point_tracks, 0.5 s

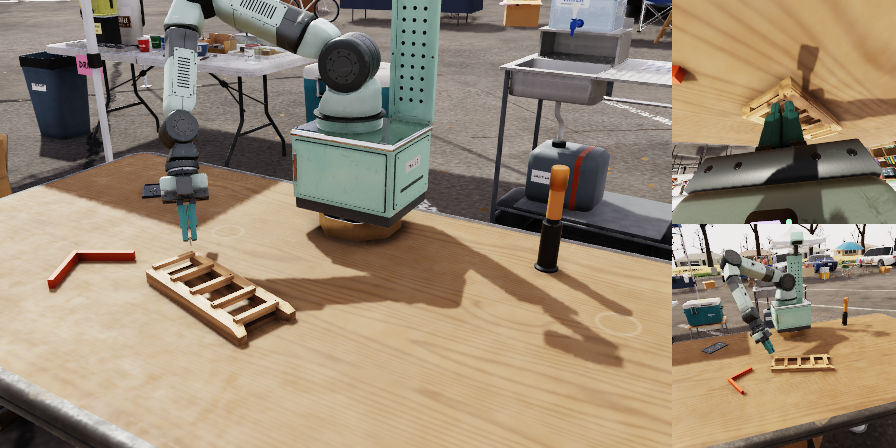R -303 23 1320, 13 99 -11, 97 -10 22, 6. Camera 616, 0 -92 -40
0: (182.6, 177.5, 1.334)
1: (182.2, 234.7, 1.317)
2: (195.1, 233.4, 1.323)

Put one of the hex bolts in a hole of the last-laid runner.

0: (183.4, 181.6, 1.340)
1: (184.5, 238.5, 1.324)
2: (194.3, 237.4, 1.329)
